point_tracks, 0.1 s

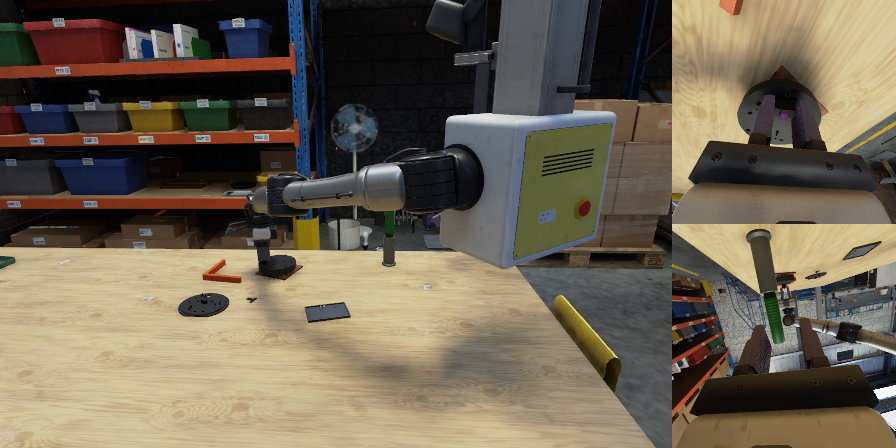R 326 -17 1388, -89 45 6, 9 31 -95, 38. L -238 102 1398, 2 95 31, -14 -31 94, 25. Base. Camera 583, -3 -95 -31
0: (467.8, 201.0, 1.381)
1: (431.8, 215.1, 1.415)
2: (437.3, 220.3, 1.361)
10: (260.0, 219.3, 1.360)
11: (263.0, 251.5, 1.419)
12: (262.7, 256.5, 1.376)
base: (0.000, 0.000, 0.000)

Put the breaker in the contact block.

0: (467.9, 201.1, 1.380)
1: (431.9, 215.2, 1.415)
2: (437.4, 220.4, 1.360)
10: (259.4, 220.7, 1.359)
11: (262.2, 254.3, 1.406)
12: (262.1, 256.6, 1.387)
